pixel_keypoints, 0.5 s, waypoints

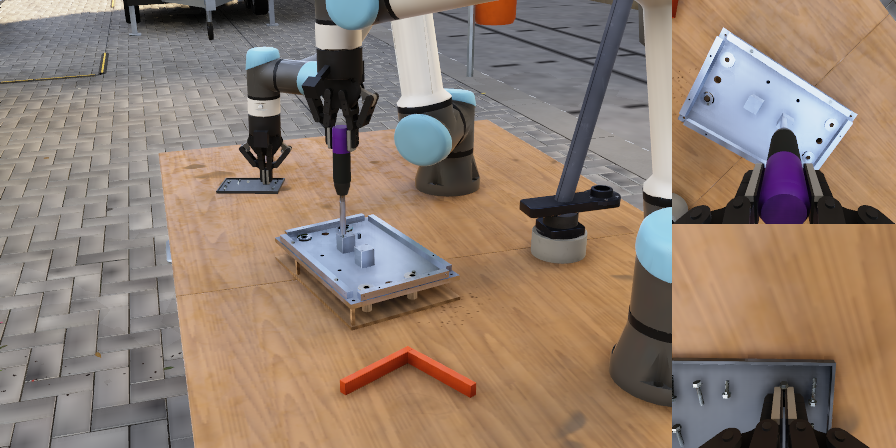R -167 -121 1908, 0 92 39, 99 5 -10, 2. L 10 -151 1347, 3 92 38, -85 -17 49, 31. Camera 1393, -4 -93 -38

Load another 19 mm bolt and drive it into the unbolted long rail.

R428353500427425500433424500 L504269502500373497511375508
